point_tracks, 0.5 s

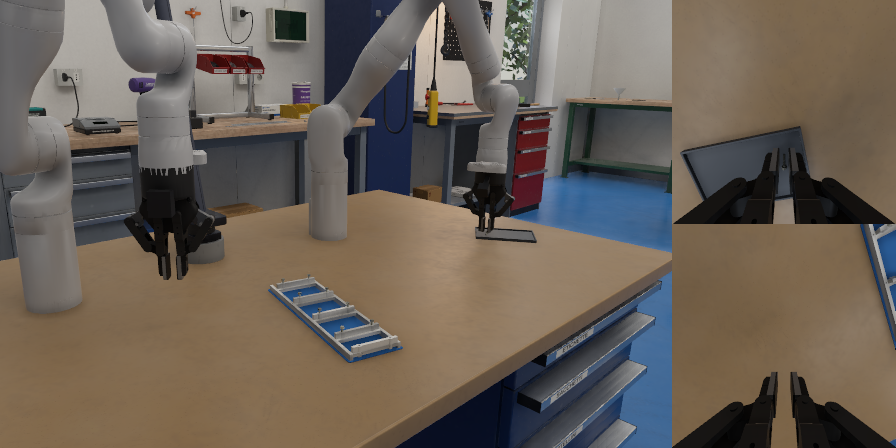R -244 57 839, -1 97 26, 100 0 4, 14. L 385 -5 1431, -1 96 26, -91 -12 40, 10. Camera 408, 1 -96 -26
0: (166.8, 182.4, 0.809)
1: (160.7, 261.3, 0.839)
2: (183.6, 261.2, 0.840)
10: (489.4, 174.7, 1.400)
11: (479.7, 220.4, 1.437)
12: (491.6, 221.7, 1.425)

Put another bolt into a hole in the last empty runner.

10: (489.2, 177.9, 1.407)
11: (479.5, 223.2, 1.444)
12: (491.4, 224.6, 1.432)
